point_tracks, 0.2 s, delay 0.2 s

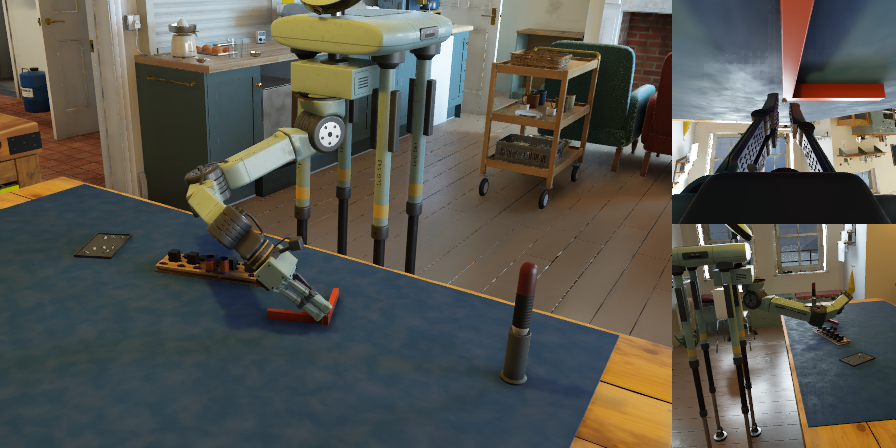R -33 169 1363, 74 66 12, 17 -36 92, 13. Base. Camera 707, 2 -93 -37
0: (275.4, 267.0, 1.348)
1: (317.6, 308.7, 1.348)
2: (320.7, 301.0, 1.378)
base: (0.000, 0.000, 0.000)

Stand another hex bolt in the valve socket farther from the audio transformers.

0: (266.5, 278.3, 1.362)
1: (315.7, 310.2, 1.351)
2: (318.8, 302.5, 1.381)
